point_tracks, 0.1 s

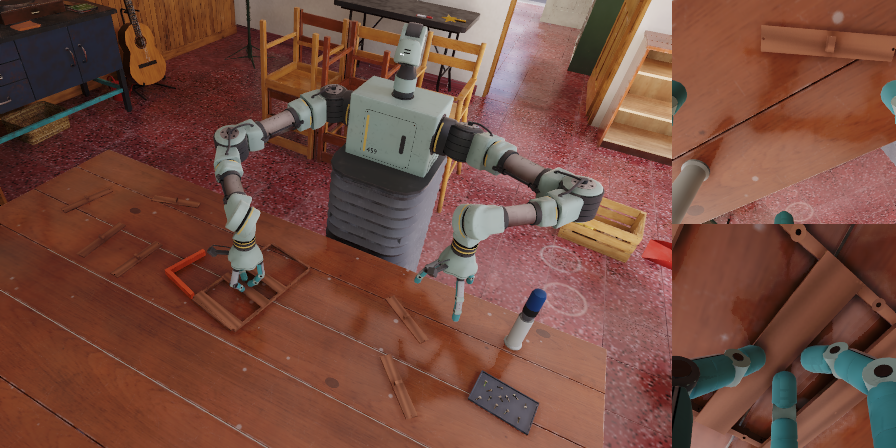R -257 170 1294, -8 77 63, 51 -52 69, 20, tips 0 -24 145, 19 12 145, -7 4 145. L 293 175 1169, -8 77 64, -89 -35 30, 142, tips 0 82 147, 71 -41 147, -71 -41 147. Base. Camera 997, 8 -77 -64
0: (244.2, 251.4, 1.218)
1: (241.8, 285.9, 1.280)
2: (250.7, 277.5, 1.308)
3: (0.000, -0.024, 0.145)
4: (0.019, 0.012, 0.145)
5: (-0.007, 0.004, 0.145)
10: (458.7, 257.2, 1.092)
11: (417.7, 278.2, 1.194)
12: (477.5, 302.5, 1.144)
13: (0.000, 0.082, 0.147)
14: (0.071, -0.041, 0.147)
15: (-0.071, -0.041, 0.147)
base: (0.000, 0.000, 0.000)

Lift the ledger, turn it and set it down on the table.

0: (243.1, 250.3, 1.223)
1: (241.1, 284.5, 1.286)
2: (249.5, 276.2, 1.313)
3: (0.000, -0.024, 0.146)
4: (0.020, 0.011, 0.145)
5: (-0.006, 0.004, 0.144)
10: (458.6, 257.3, 1.092)
11: (417.5, 278.2, 1.194)
12: (477.3, 302.5, 1.144)
